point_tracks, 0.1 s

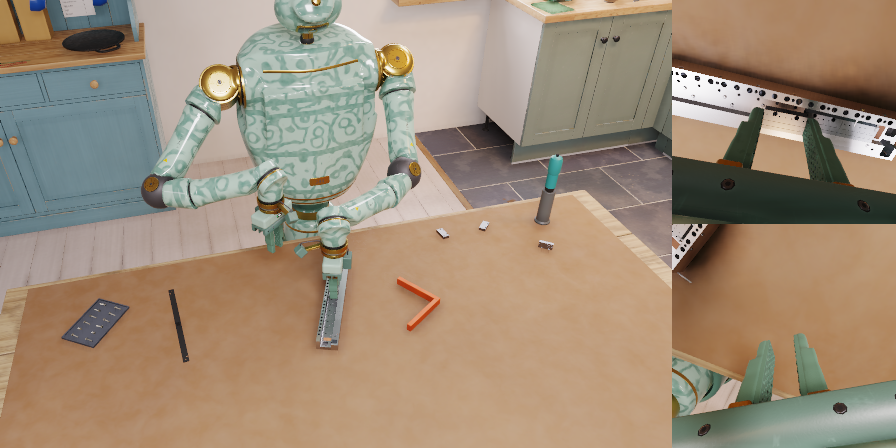R -162 55 1589, 1 81 59, -57 49 -66, 21. L -4 167 1565, 1 81 59, 10 -58 81, 40. Base. Camera 1108, -1 -80 -60
0: (270.5, 206.7, 1.518)
1: (278.9, 239.9, 1.603)
2: (269.1, 247.9, 1.576)
10: (332.9, 250.8, 1.495)
11: (334.6, 279.3, 1.589)
12: (332.4, 294.6, 1.541)
base: (0.000, 0.000, 0.000)

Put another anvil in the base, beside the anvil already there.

0: (270.6, 206.7, 1.519)
1: (279.0, 239.9, 1.603)
2: (269.2, 247.9, 1.576)
10: (332.9, 251.4, 1.495)
11: (334.4, 280.7, 1.587)
12: (332.3, 294.2, 1.544)
